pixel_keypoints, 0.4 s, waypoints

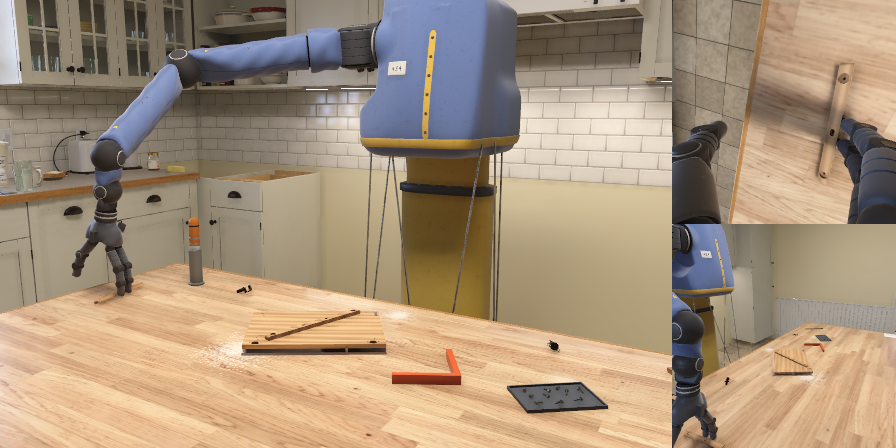R -676 158 1745, -17 95 25, 91 25 -32, 150, tips 0 -87 177, 15 85 178, -15 86 179. Base. Camera 523, 0 -98 -19

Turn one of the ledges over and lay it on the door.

R268516499241562499290589499t500500500i500501499m500500499
